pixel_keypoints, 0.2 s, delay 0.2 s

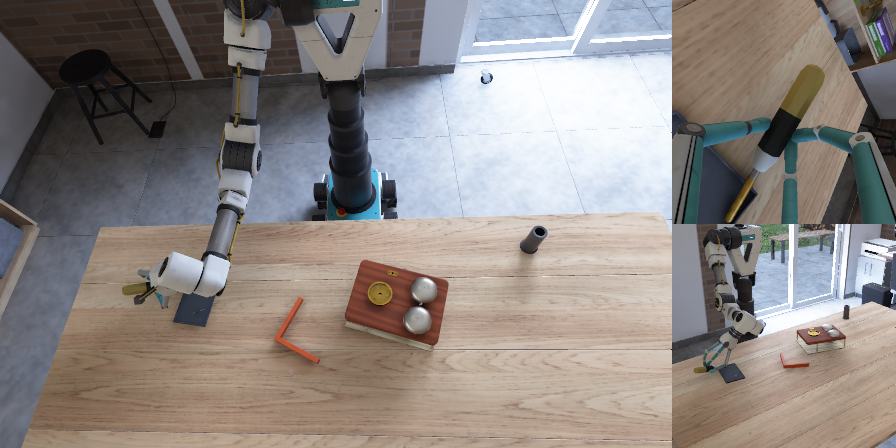R -505 168 1099, -55 21 81, -19 -97 12, 19, tips 0 -23 198, 4 12 195, -4 12 195. Base. Camera 1808, -9 -49 -86

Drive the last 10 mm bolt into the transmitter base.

R333581500326600501324574502t500532488i479478487m520478487 B500500500
